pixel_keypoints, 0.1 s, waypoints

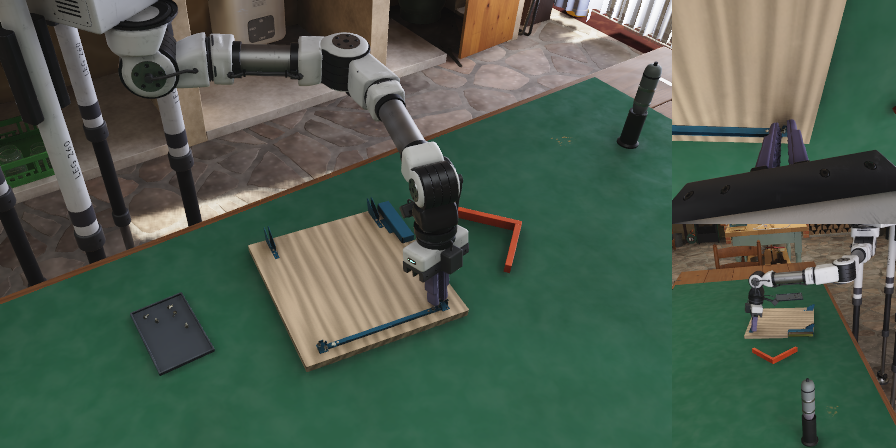R 176 123 1152, 11 82 56, 76 -43 48, 10. Base. Camera 896, 0 -74 -67

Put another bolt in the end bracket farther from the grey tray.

R601509486597600486609588486 B500499500
